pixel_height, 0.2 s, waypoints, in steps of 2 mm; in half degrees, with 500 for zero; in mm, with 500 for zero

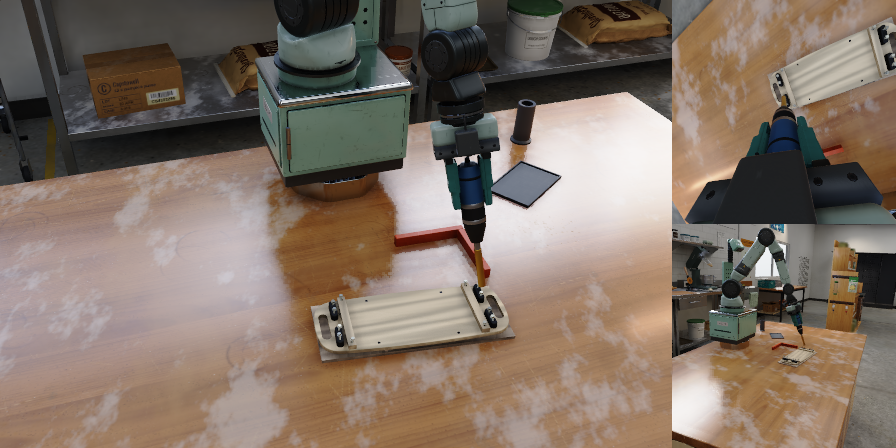R 211 593 875, 18 94 -30, -98 19 1, 37. Camera 1541, 0 59 81, 100 0 0

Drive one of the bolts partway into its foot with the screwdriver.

R475197476506499504490
